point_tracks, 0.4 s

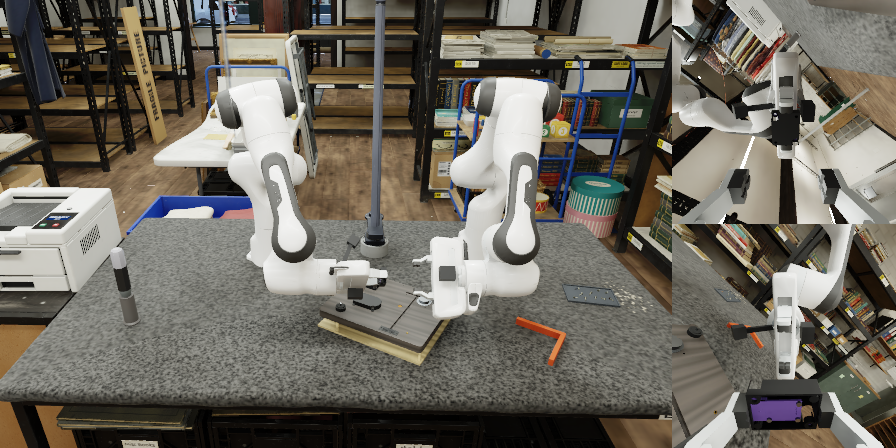R 110 131 1219, 100 1 1, 1 -32 -95, 49. L 202 130 1219, -100 -2 3, -2 94 -33, 56. Camera 879, 0 -90 -44
0: (330.7, 276.1, 1.217)
1: (378.3, 279.5, 1.251)
2: (381.1, 273.3, 1.186)
10: (466.4, 277.0, 1.216)
11: (417.7, 291.4, 1.207)
12: (416.7, 261.1, 1.232)

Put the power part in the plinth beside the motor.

0: (343.1, 275.9, 1.223)
1: (390.9, 279.1, 1.248)
2: (393.0, 273.8, 1.192)
10: (466.4, 277.0, 1.216)
11: (417.6, 291.4, 1.207)
12: (416.7, 261.1, 1.232)
